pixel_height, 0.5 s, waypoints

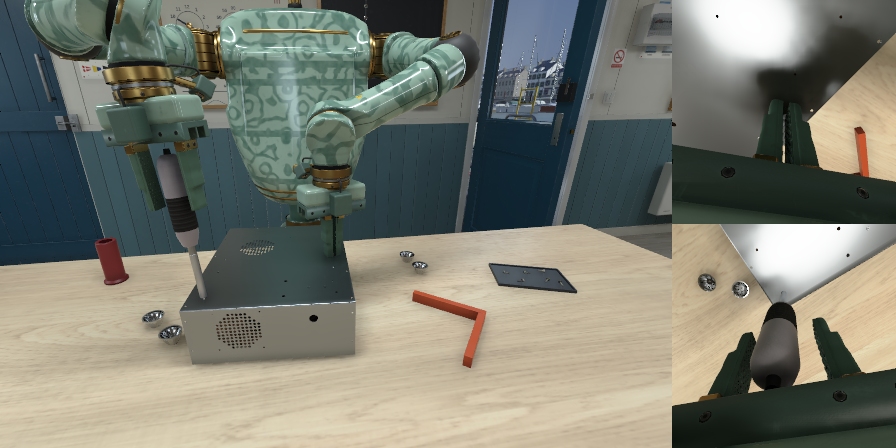R -207 110 390, 8 100 1, 97 -8 -24, 54. L -10 245 523, 0 100 0, 89 0 45, 5. Base. Camera 364, 0 35 94, 100 1 0

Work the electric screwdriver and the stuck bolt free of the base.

R176201252503541500500 L332253109500500500499 B500500500
